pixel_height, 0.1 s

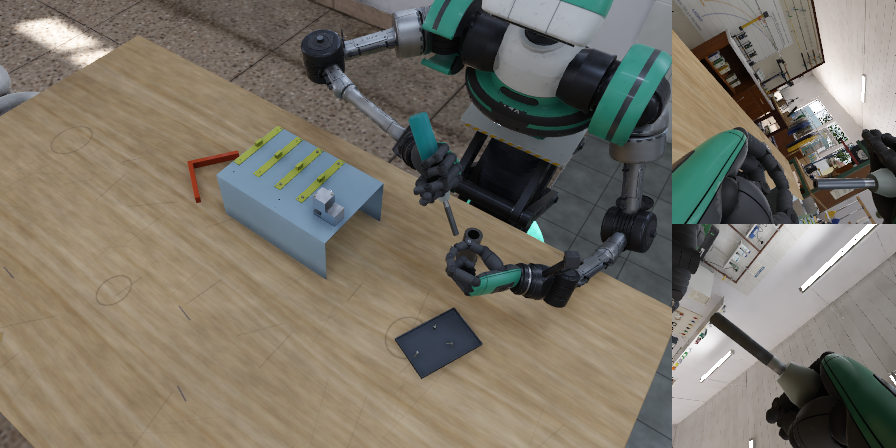R 143 684 602, -48 -21 -85, 82 -45 -35, 0, tips 15 52 120, 23 44 124, 5 36 118, -10 39 72, -22 37 69. L 205 816 593, -71 -22 66, 68 0 73, 0, tips 18 -38 107, 19 -52 108, 7 -44 68, -10 -41 61, -21 -40 55. Base. Camera 1013, -1 78 62, 100 1 0

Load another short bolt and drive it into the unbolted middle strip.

R436195345518508501500t514524484i491477485m499495496r500501494l501502491 L447242203500500500500t500498499i500503498m500500500r500500500l500500500 B500500500
